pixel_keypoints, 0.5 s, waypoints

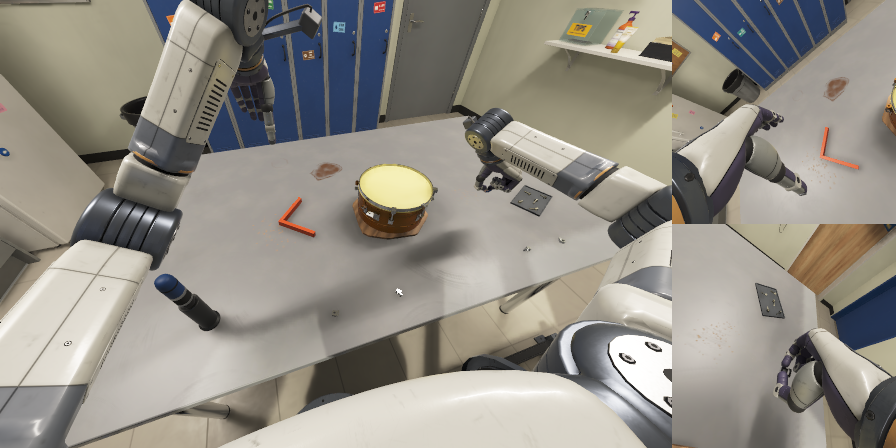R 449 -98 667, 0 67 74, 100 -6 5, 1, tips 18 33 107, 19 56 108, 6 43 68, -9 41 61, -21 41 55. L -143 -209 474, 0 68 74, 30 70 -64, 96, tips 15 12 123, 21 -106 124, 4 -106 125, -13 -107 122, -28 -104 102. Base. Head -17 48. Camera 556, 0 -67 -74

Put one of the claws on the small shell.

R595357563581414553585412556t500502499i501496498m500500500r500500500l500500500 L417248500
